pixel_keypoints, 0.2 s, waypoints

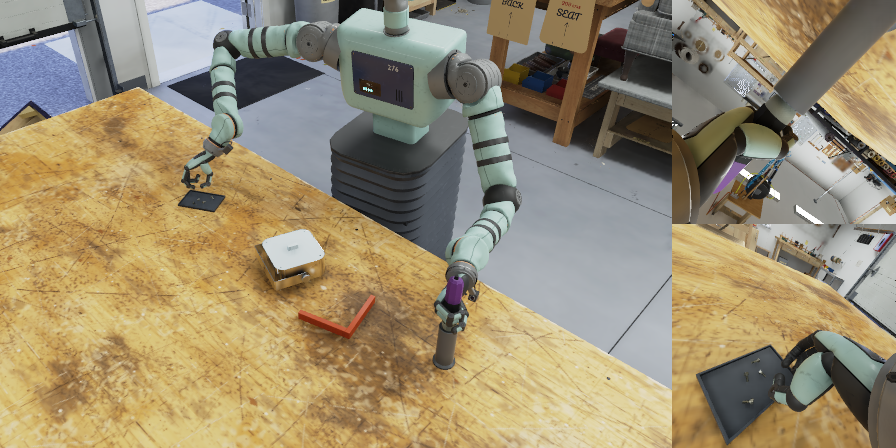R -399 -100 1764, 2 95 30, -99 7 -13, 5, tips 14 27 90, 15 52 92, 6 37 62. L 246 198 1168, 32 59 -75, 95 -20 24, 0, tips 29 -53 87, 17 -30 61, 5 -29 60. Base. Camera 1026, 0 -79 -61

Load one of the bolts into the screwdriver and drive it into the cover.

R359392499365453499360453500t500500500i500500500m500500499 L597592500630652500621655500t499489493i501492481m500492485 B500500500
